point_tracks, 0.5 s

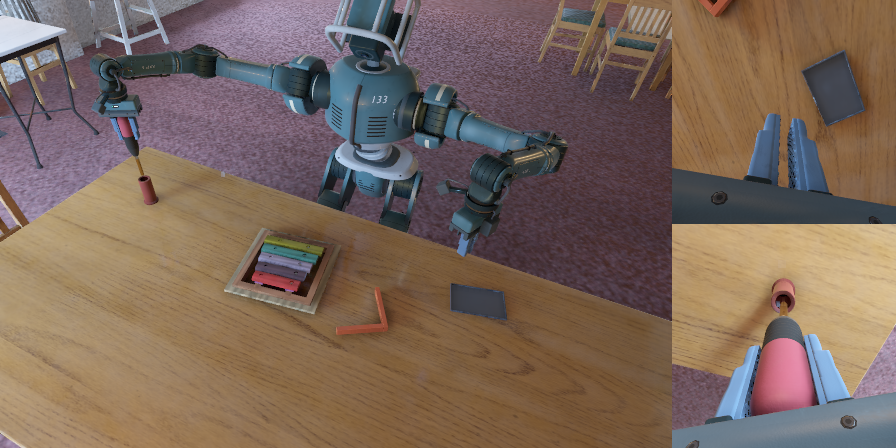R -626 -269 1313, -2 73 68, -100 4 -7, 35. L 292 55 978, -3 74 68, 77 -41 49, 9. Base. Camera 1718, 3 -74 -67
0: (115.3, 97.1, 1.231)
1: (137.5, 133.7, 1.315)
2: (118.8, 134.1, 1.311)
10: (478.2, 206.7, 0.897)
11: (468.6, 244.5, 0.985)
12: (460.5, 250.2, 0.971)
base: (0.000, 0.000, 0.000)

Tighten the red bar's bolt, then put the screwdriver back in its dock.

0: (122.5, 118.0, 1.275)
1: (137.8, 152.3, 1.357)
2: (131.2, 152.4, 1.356)
10: (478.4, 206.7, 0.897)
11: (468.8, 244.5, 0.985)
12: (460.6, 250.2, 0.971)
